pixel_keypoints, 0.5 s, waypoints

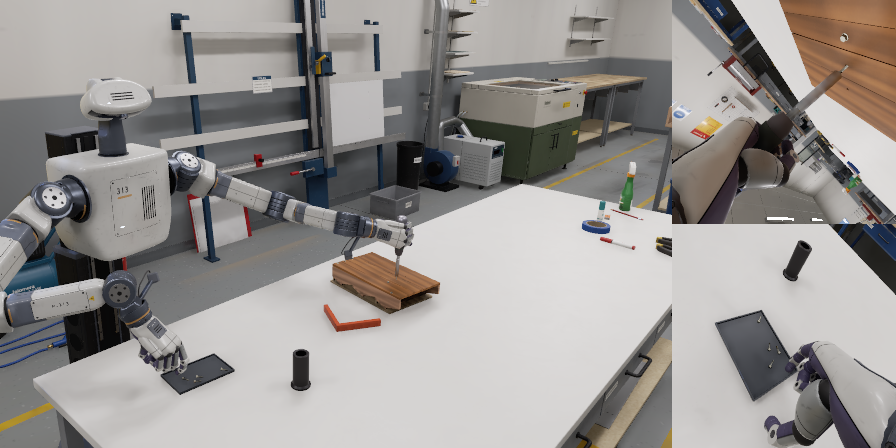R -402 331 1351, -19 85 50, 94 30 -17, 43, tips 15 7 119, 15 86 120, 6 44 74, -10 40 66, -21 39 60. L 231 34 1807, 67 -13 73, -70 -43 57, 0, tips 35 -64 103, 20 -39 66, 5 -37 67, -9 -31 64, -21 -30 63. Base. Camera 815, 3 -94 -33

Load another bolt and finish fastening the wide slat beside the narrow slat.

R330652500315702500341718500t500500500i500500500m500500500r500500500l500500500 L549525501570515501575519501t500498500i500494491m499492494r499489491l499489485 B500500500
